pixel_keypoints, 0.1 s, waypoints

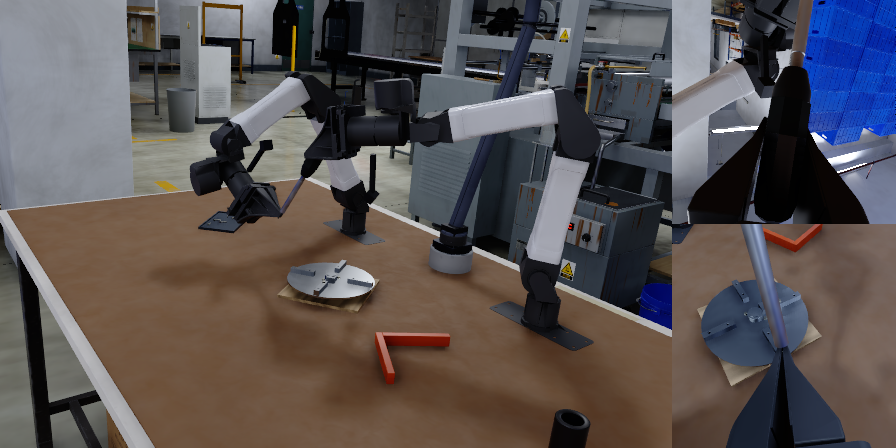R -122 -26 1302, 52 72 -46, -66 0 -75, 1. L -45 -139 1229, -90 -5 44, -44 23 -87, 29. Camera 531, 6 -95 -31

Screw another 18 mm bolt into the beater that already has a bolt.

R416423501445481498439480502 L531396500472396504481393497
